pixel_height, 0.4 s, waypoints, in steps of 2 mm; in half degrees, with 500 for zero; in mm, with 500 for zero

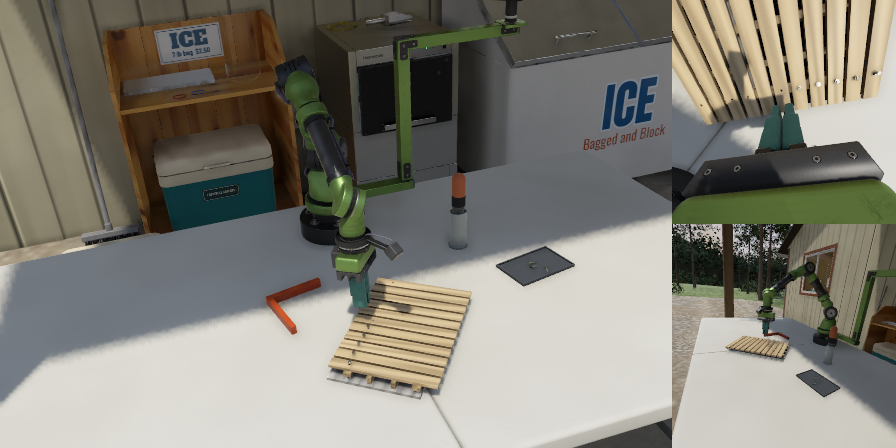R -10 784 1088, 5 100 -2, -37 0 -93, 6. Camera 1622, -4 49 87, 100 8 0

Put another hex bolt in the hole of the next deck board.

R364301417503500508494
